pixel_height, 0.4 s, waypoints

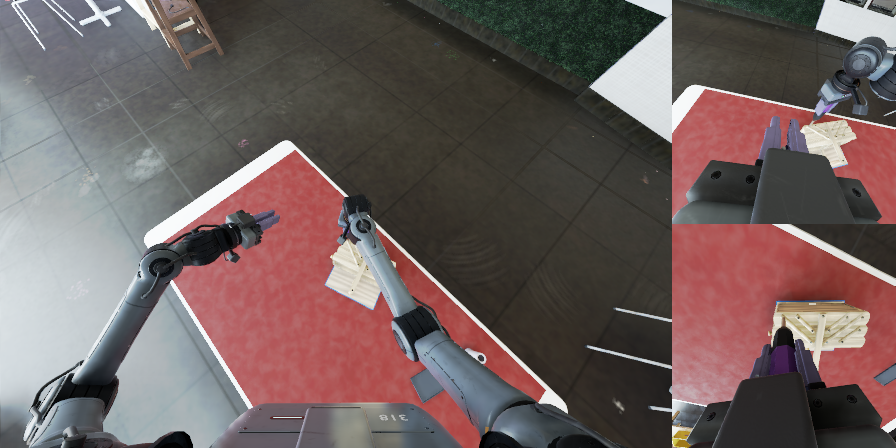R 58 814 288, 0 100 -1, 96 0 -28, 31. L -190 621 264, 60 53 60, 71 0 -71, 13. Base. Head 0 69. Camera 1125, 0 93 36, 100 0 0

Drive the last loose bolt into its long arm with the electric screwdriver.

R350230310500500500490 L272216504 B500500500 E501500
